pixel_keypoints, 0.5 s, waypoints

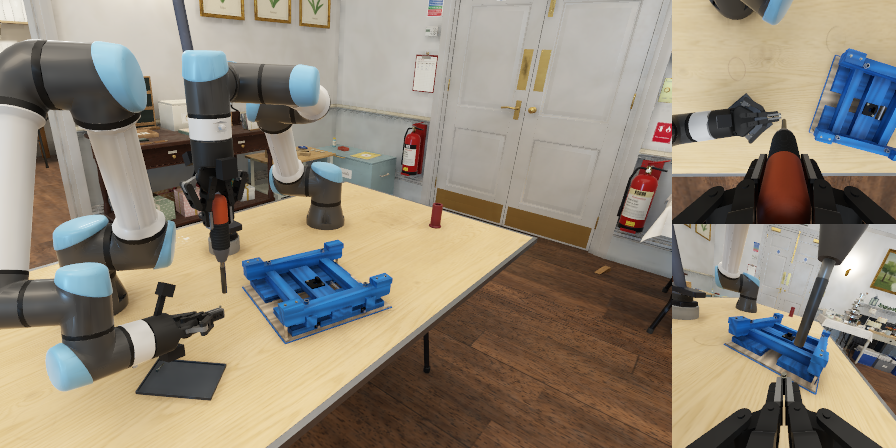R -261 194 883, 59 -12 80, 80 -2 -60, 2. L -231 -19 822, -2 93 37, 68 -26 69, 36. Camera 624, 4 -92 -38

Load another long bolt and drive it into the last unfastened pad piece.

R327655517379623504383628508 L377402504386490488377493518
